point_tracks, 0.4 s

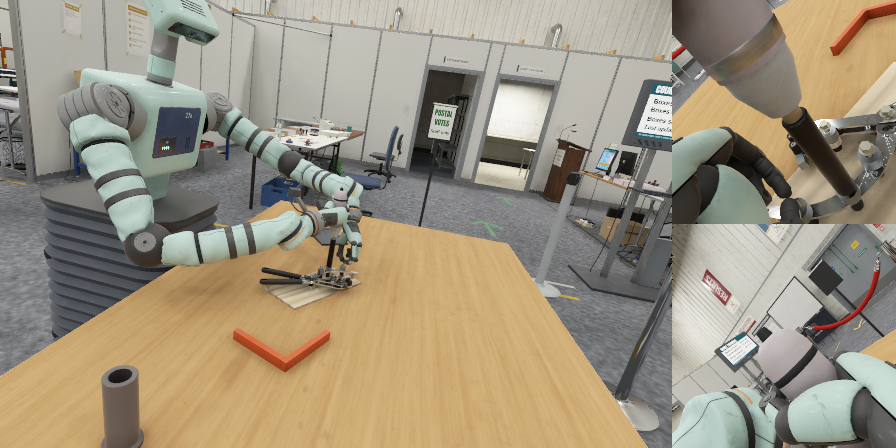R 11 -53 1011, 13 -38 92, 99 10 -10, 0, tips 31 55 85, 16 28 62, 5 28 61. L 19 105 1020, -32 93 17, -54 -33 77, 0, tips 15 -32 91, 15 -47 92, 5 -36 62. Base. Camera 449, 14 -94 -30
0: (333.2, 219.8, 0.901)
1: (335.5, 202.8, 1.012)
2: (343.0, 203.5, 1.010)
3: (0.031, 0.055, 0.085)
4: (0.016, 0.028, 0.062)
5: (0.005, 0.028, 0.061)
10: (357.0, 220.4, 1.000)
11: (340.2, 260.8, 1.028)
12: (344.4, 263.8, 1.013)
13: (0.015, -0.032, 0.091)
14: (0.015, -0.047, 0.092)
15: (0.005, -0.036, 0.062)
base: (0.000, 0.000, 0.000)

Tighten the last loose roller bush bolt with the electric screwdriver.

0: (333.3, 219.3, 0.900)
1: (335.6, 201.8, 1.010)
2: (343.1, 202.6, 1.008)
3: (0.029, 0.062, 0.081)
4: (0.017, 0.036, 0.043)
5: (0.004, 0.039, 0.046)
10: (356.4, 223.0, 1.001)
11: (339.6, 263.2, 1.030)
12: (343.8, 266.4, 1.014)
13: (0.014, -0.032, 0.090)
